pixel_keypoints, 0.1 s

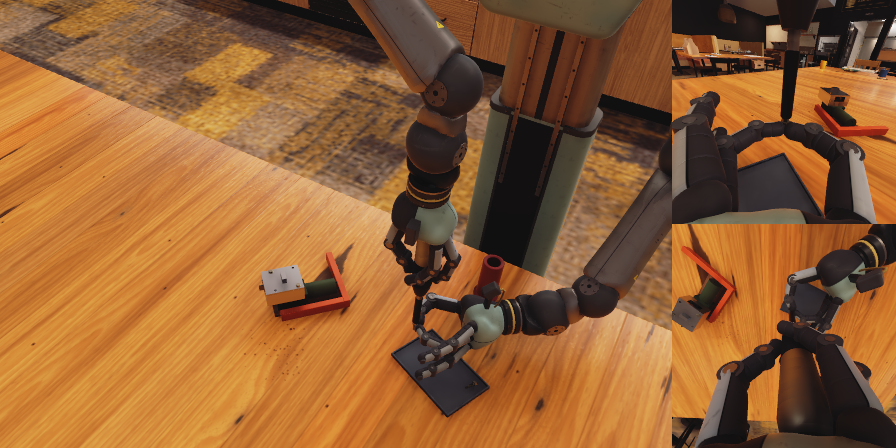R 121 65 940, -2 72 70, 89 33 -31, 25, tips 0 -9 144, 23 2 146, 0 34 146, -23 0 145. L 132 171 1031, -99 8 -9, -13 -68 72, 0, tips 0 9 129, 23 -78 145, 0 -7 131, -23 -78 145. Base. Camera 1679, 0 -73 -69

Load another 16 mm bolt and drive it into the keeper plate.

R588476501569557499588568504t500518490i500499499m500473492r500500500 L646640500576642502578660498t500494496i500500500m500508495 B500500500
